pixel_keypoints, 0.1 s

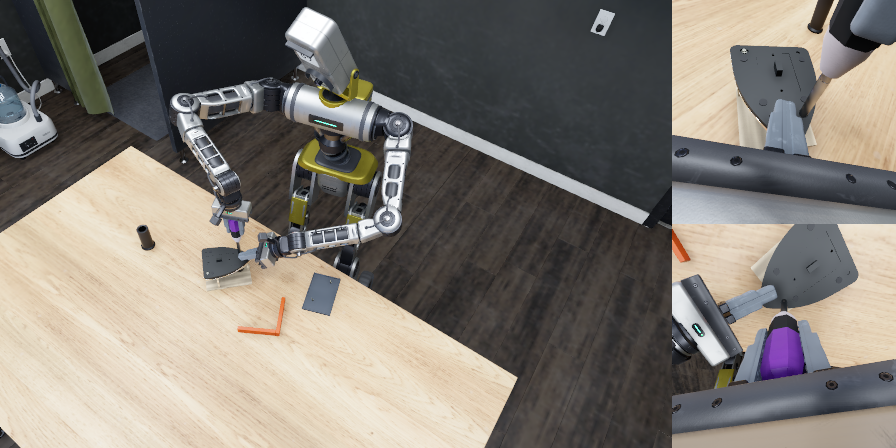R -318 18 1614, -4 65 76, -98 -16 9, 32. L -305 106 1675, -89 23 39, 9 -76 65, 0. Base. Camera 2222, 5 -64 -76

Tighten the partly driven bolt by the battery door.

R395470502402509503397507501 L437535500407541502406552498 B500500500
